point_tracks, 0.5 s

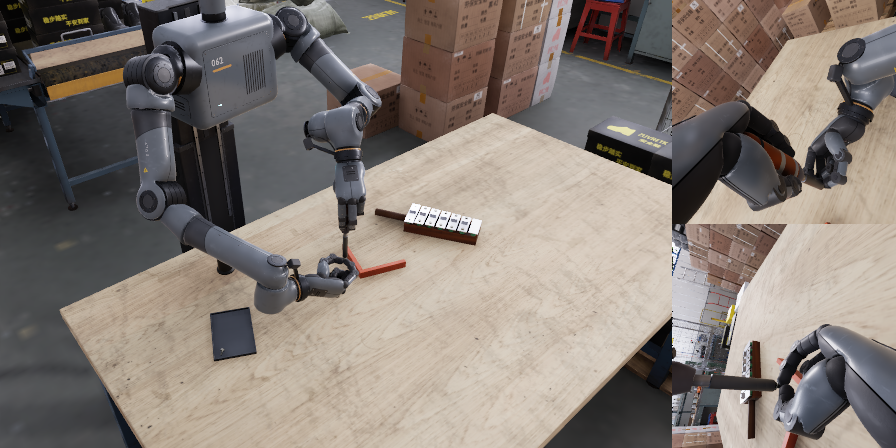R 21 89 1397, 38 -61 69, 83 55 3, 0, tips 17 40 107, 24 53 109, 6 45 63, -14 42 57. L 20 -9 1319, 0 79 61, -14 -61 78, 21, tips 17 -26 123, 25 -63 125, 6 -64 125, -14 -43 56. Base. Camera 991, -1 -81 -59
0: (324.2, 292.8, 1.314)
1: (339.9, 256.7, 1.397)
2: (346.7, 261.1, 1.397)
3: (0.017, 0.040, 0.107)
4: (0.024, 0.053, 0.109)
5: (0.006, 0.045, 0.063)
6: (-0.014, 0.042, 0.057)
10: (344.2, 175.7, 1.245)
11: (342.2, 213.8, 1.335)
12: (345.0, 224.4, 1.303)
13: (0.017, -0.026, 0.123)
14: (0.025, -0.063, 0.125)
15: (0.006, -0.064, 0.125)
16: (-0.014, -0.043, 0.056)
base: (0.000, 0.000, 0.000)

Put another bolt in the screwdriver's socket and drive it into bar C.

0: (323.9, 292.7, 1.314)
1: (339.8, 256.6, 1.396)
2: (346.5, 261.1, 1.397)
3: (0.018, 0.044, 0.106)
4: (0.024, 0.048, 0.106)
6: (-0.013, 0.042, 0.057)
10: (342.8, 176.2, 1.243)
11: (341.5, 216.1, 1.327)
12: (343.3, 222.9, 1.306)
13: (0.022, -0.060, 0.110)
14: (0.024, -0.046, 0.119)
15: (0.006, -0.050, 0.119)
16: (-0.013, -0.042, 0.056)
